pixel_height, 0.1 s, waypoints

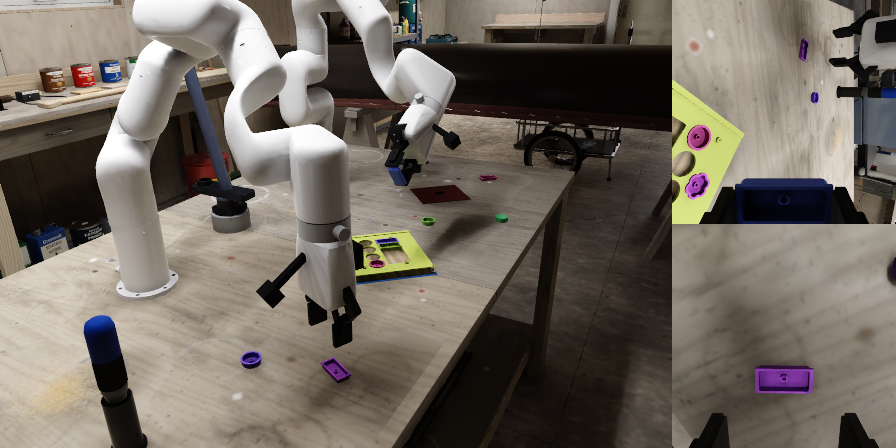R -28 454 687, 0 100 1, -54 0 84, 62. L 122 342 1093, -43 56 -71, -38 -83 -42, 52. Camera 555, -2 39 92, 100 4 0

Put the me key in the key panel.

R329321100501501499500 L397171204513490508491
